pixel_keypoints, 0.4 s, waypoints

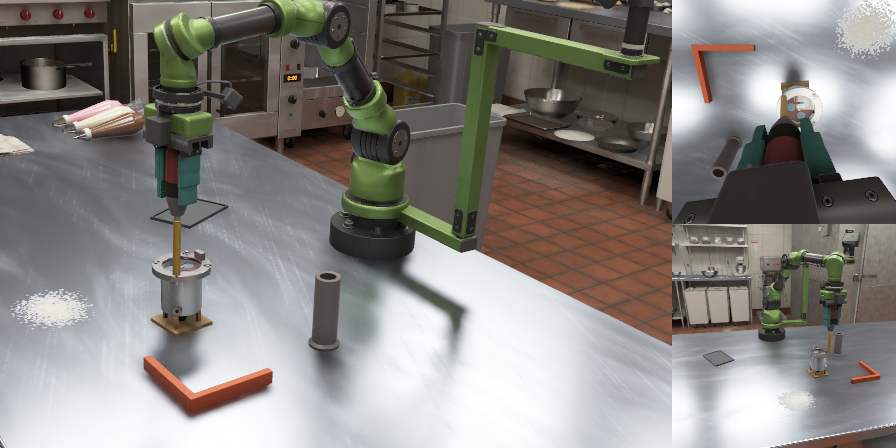R -230 -46 1257, -8 94 34, -76 -28 58, 36. Camera 657, 6 -93 -36

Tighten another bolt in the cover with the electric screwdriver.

R343341505353468508333455503
